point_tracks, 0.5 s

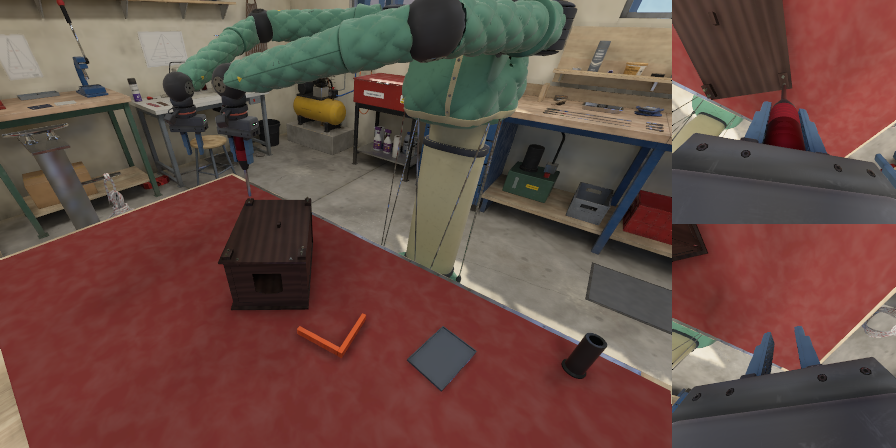R -495 -257 1068, -1 83 56, -100 4 -7, 30. L -275 -196 903, -1 82 57, -94 -20 28, 36. Base. Camera 1434, 1 -83 -56
0: (185.4, 114.9, 1.001)
1: (201.8, 149.8, 1.070)
2: (187.2, 150.1, 1.067)
10: (235.3, 116.0, 0.835)
11: (234.5, 155.9, 0.911)
12: (250.6, 158.6, 0.895)
base: (0.000, 0.000, 0.000)

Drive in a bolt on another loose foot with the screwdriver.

0: (185.1, 115.3, 1.001)
1: (201.6, 150.1, 1.070)
2: (187.0, 150.5, 1.067)
10: (234.9, 116.1, 0.835)
11: (239.3, 156.9, 0.906)
12: (245.0, 157.9, 0.900)
